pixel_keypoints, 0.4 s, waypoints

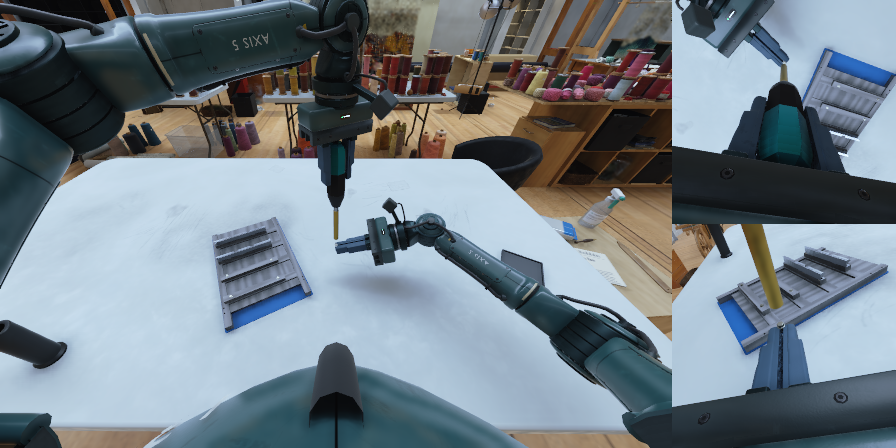R 12 57 545, -96 21 18, -1 -67 74, 2. L 1 -91 412, 0 74 67, -84 36 -40, 34. Base. Head 0 42. Camera 494, 0 -74 -67

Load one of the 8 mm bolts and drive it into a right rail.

R553519500504537505504531495 L501332522495437534504432501 B500500500
